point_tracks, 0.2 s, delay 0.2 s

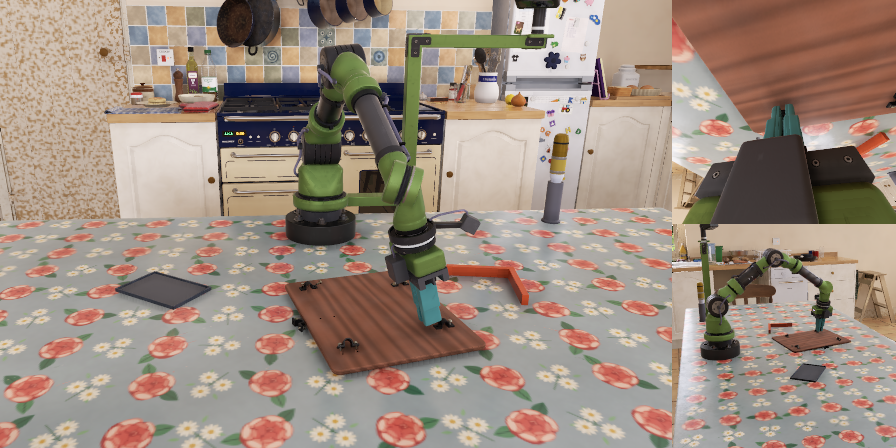R 146 141 859, 24 90 37, -31 -29 91, 6. Camera 433, 1 -95 -31
0: (414.0, 245.0, 0.815)
1: (431.8, 316.3, 0.847)
2: (424.1, 308.9, 0.871)

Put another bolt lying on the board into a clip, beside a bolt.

0: (416.1, 248.9, 0.818)
1: (432.9, 318.9, 0.853)
2: (427.0, 313.2, 0.871)
